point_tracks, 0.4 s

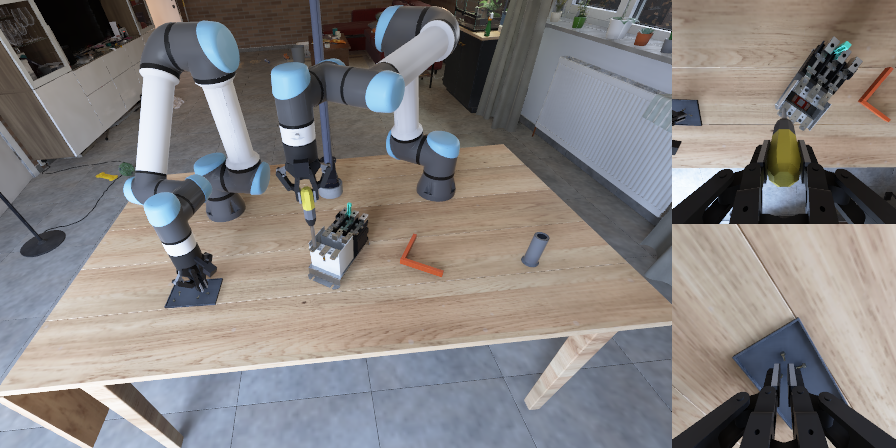R -394 173 934, 6 77 64, -48 58 -66, 8. L -73 -77 810, 6 75 66, 100 -10 2, 30. Camera 760, -6 -76 -65
0: (184.9, 253.3, 0.857)
1: (203.2, 279.1, 0.943)
2: (195.9, 285.8, 0.925)
10: (299.7, 149.5, 0.731)
11: (315.9, 191.5, 0.810)
12: (296.1, 193.4, 0.809)

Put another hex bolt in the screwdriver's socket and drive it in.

0: (187.9, 255.0, 0.857)
1: (206.3, 279.8, 0.946)
2: (198.3, 288.3, 0.922)
10: (300.1, 151.5, 0.734)
11: (310.2, 193.6, 0.813)
12: (302.3, 194.3, 0.813)
